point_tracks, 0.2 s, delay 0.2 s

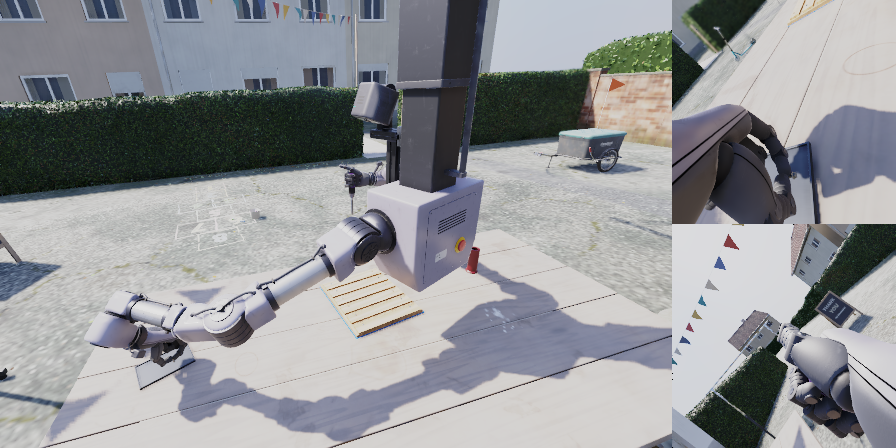R 40 -207 1391, -57 30 -77, -82 -29 49, 0, tips 56 99 78, 21 35 63, 5 32 58, -11 29 52, -26 34 64. L -476 397 890, 5 91 41, -47 38 -80, 0, tips 16 -41 107, 21 -52 109, 5 -45 64, -12 -43 57, -28 -40 52. Base. Camera 734, -5 -91 -41
0: (357.1, 173.0, 1.483)
1: (345.5, 178.1, 1.386)
2: (341.9, 177.2, 1.396)
3: (0.056, 0.099, 0.078)
4: (0.021, 0.035, 0.063)
5: (0.005, 0.032, 0.058)
6: (-0.011, 0.029, 0.052)
7: (-0.026, 0.034, 0.064)
10: (160.3, 327.4, 0.841)
11: (168.7, 361.6, 0.882)
12: (174.9, 356.6, 0.898)
13: (0.016, -0.041, 0.107)
14: (0.021, -0.052, 0.109)
15: (0.005, -0.045, 0.064)
16: (-0.012, -0.043, 0.057)
17: (-0.028, -0.040, 0.052)
base: (0.000, 0.000, 0.000)

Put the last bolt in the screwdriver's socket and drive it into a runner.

0: (357.1, 172.8, 1.483)
1: (345.5, 178.1, 1.386)
2: (341.9, 177.1, 1.396)
3: (0.056, 0.100, 0.078)
4: (0.021, 0.037, 0.061)
5: (0.005, 0.036, 0.056)
6: (-0.011, 0.030, 0.050)
7: (-0.026, 0.035, 0.062)
10: (159.2, 324.4, 0.836)
11: (167.7, 358.9, 0.878)
12: (174.1, 353.7, 0.894)
13: (0.017, -0.044, 0.106)
14: (0.021, -0.049, 0.107)
15: (0.005, -0.044, 0.066)
16: (-0.012, -0.042, 0.058)
17: (-0.028, -0.039, 0.053)
